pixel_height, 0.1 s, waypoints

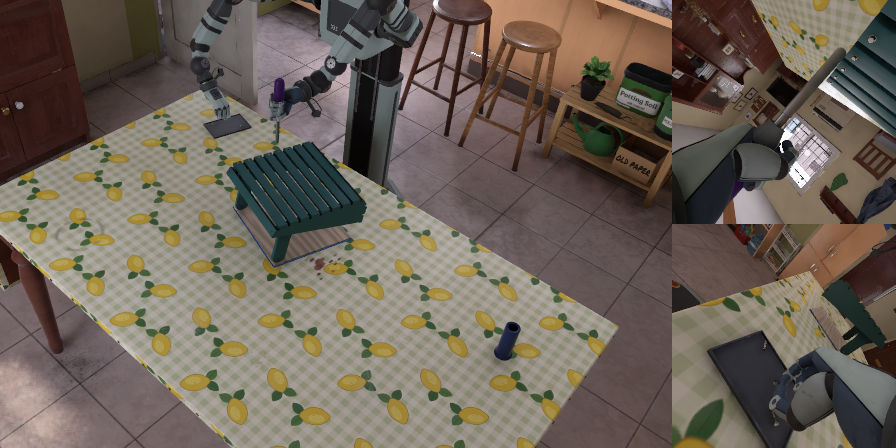R -314 1420 2029, 1 100 -1, 68 -1 -73, 0, tips 15 34 90, 16 45 91, 6 37 54, -8 36 47. L -98 1118 1621, -18 10 -98, 98 -4 -19, 0, tips 29 -53 87, 16 -30 59, 5 -29 58, -8 -27 54. Base. Camera 1449, 5 69 73, 100 -7 0

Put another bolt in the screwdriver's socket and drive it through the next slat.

R220116033492517493500t502515490i503486490m500500500r500500499 L271113321513496516500t500499499i502492489m500491491r499491490 B500500500
